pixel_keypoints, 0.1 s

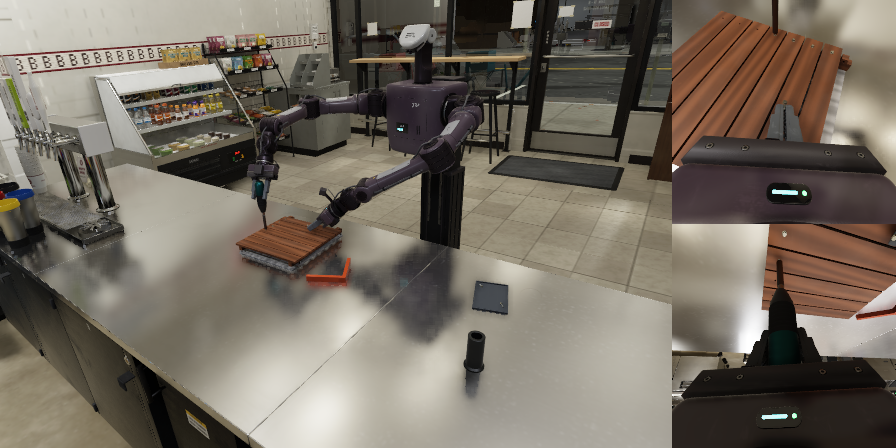R -294 -106 1615, -12 98 -15, 95 7 -30, 36. L -97 12 1652, -72 49 48, 29 -41 86, 2. Base. Camera 751, -6 -91 -42

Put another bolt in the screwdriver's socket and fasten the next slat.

R427402492417446491428447493 L496481501475504498475505504 B500500500
